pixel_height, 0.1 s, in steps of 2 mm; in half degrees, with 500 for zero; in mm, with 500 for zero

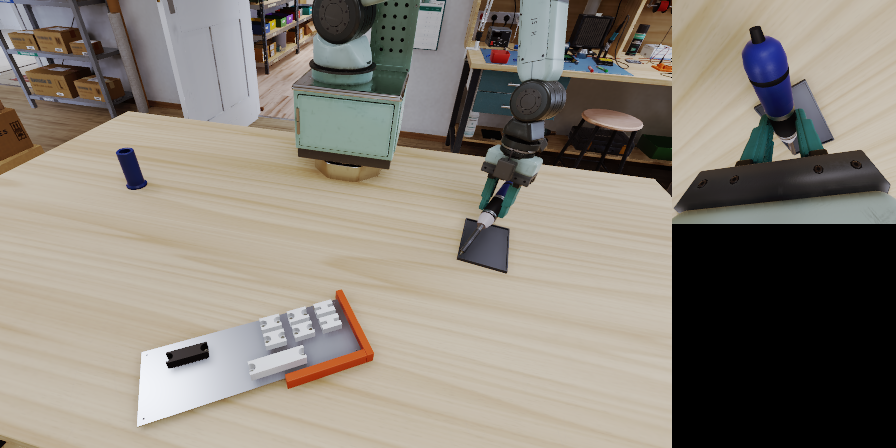R 354 425 622, -9 99 -10, 74 0 -68, 32. Camera 1247, 2 61 79, 100 -3 0

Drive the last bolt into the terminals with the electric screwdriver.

R497198420500500500468
